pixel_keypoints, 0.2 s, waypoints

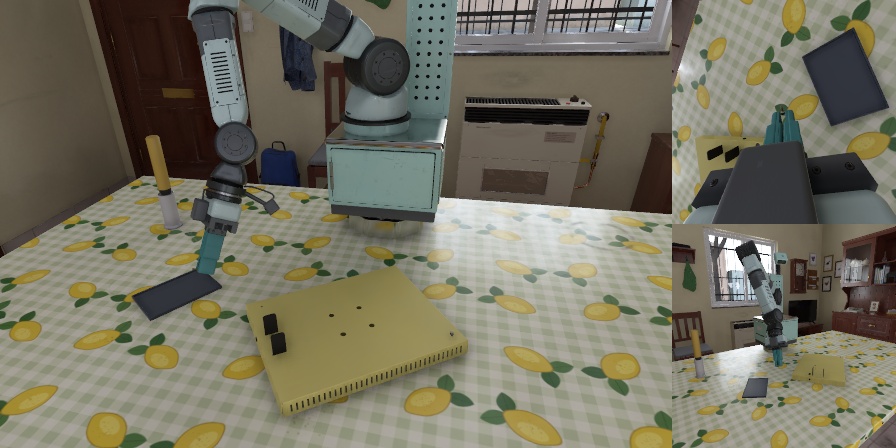R -233 75 788, -26 96 5, -45 -17 88, 6. Camera 1282, -4 -88 -46

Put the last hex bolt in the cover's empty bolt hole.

R395465523381561492382562488
